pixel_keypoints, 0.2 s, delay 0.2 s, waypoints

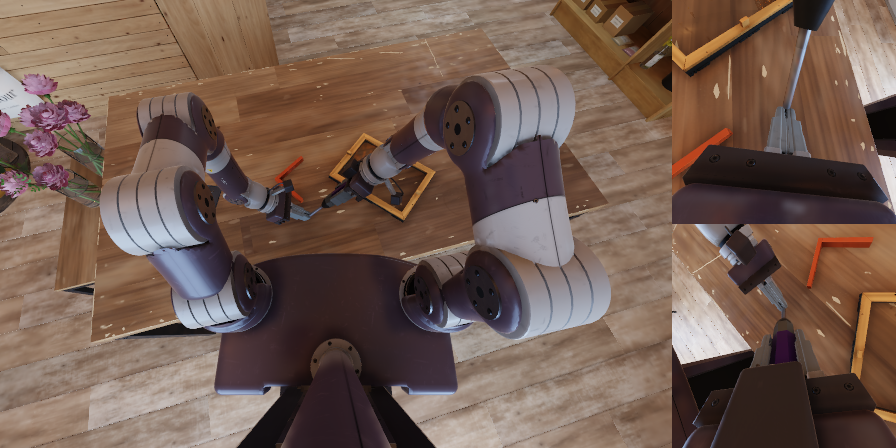R 8 -78 699, -56 32 76, 32 -77 56, 31. L -97 -26 823, 68 28 68, 0 93 -38, 2. Base. Head 0 68. Camera 829, 0 -37 -93

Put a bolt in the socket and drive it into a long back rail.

R532424498500463502505447495 L436467500468493498468479502 B500501500 E502500
